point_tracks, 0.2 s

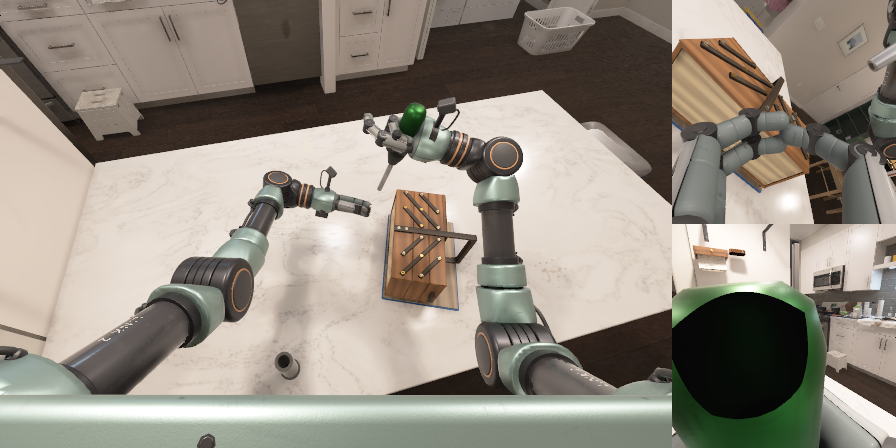R 53 -184 521, -95 -32 3, 29 -81 51, 0, tips 0 6 136, 12 -30 59, -12 -31 60. L 86 -33 725, 97 21 8, 4 15 -99, 0, tips 0 5 128, 12 -5 130, -12 -5 130. Base. Head 0 56. Camera 785, 0 -56 -83
0: (429.5, 140.5, 0.517)
1: (363.6, 122.8, 0.516)
2: (366.4, 115.7, 0.526)
3: (0.000, 0.006, 0.136)
4: (0.012, -0.030, 0.059)
5: (-0.012, -0.031, 0.060)
10: (322.4, 199.1, 0.716)
11: (370.5, 210.1, 0.715)
12: (369.2, 209.2, 0.735)
13: (0.000, 0.005, 0.128)
14: (0.012, -0.005, 0.130)
15: (-0.012, -0.005, 0.130)
base: (0.000, 0.000, 0.000)
head: (0.001, 0.977)

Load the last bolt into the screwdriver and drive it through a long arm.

0: (429.7, 139.9, 0.516)
1: (363.5, 122.6, 0.515)
2: (366.2, 115.5, 0.525)
3: (0.000, 0.015, 0.132)
4: (0.008, 0.012, 0.021)
5: (-0.008, 0.011, 0.020)
10: (324.9, 198.6, 0.714)
11: (373.4, 208.7, 0.712)
12: (372.1, 207.8, 0.731)
13: (0.000, 0.004, 0.128)
14: (0.012, -0.003, 0.129)
15: (-0.012, -0.003, 0.130)
head: (0.001, 0.979)
